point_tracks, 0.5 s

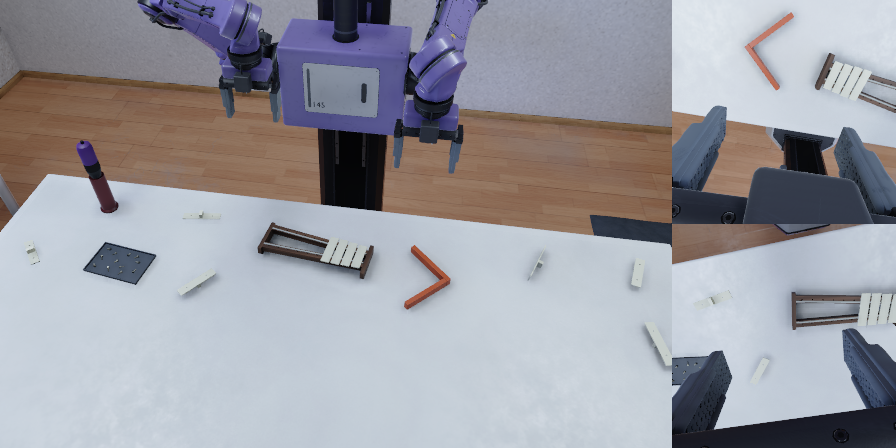R -181 -245 1203, 1 70 72, 99 11 -13, 94. L 172 -121 1062, 1 70 72, -99 -12 12, 94. Base. Camera 1040, -1 -70 -72
0: (245.4, 61.8, 1.117)
1: (227.5, 109.1, 1.211)
2: (277.6, 113.7, 1.196)
10: (430.8, 108.3, 0.976)
11: (394.3, 157.8, 1.069)
12: (453.4, 163.8, 1.055)
base: (0.000, 0.000, 0.000)

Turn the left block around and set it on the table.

0: (251.6, 72.8, 1.126)
1: (234.5, 117.0, 1.224)
2: (282.1, 125.7, 1.199)
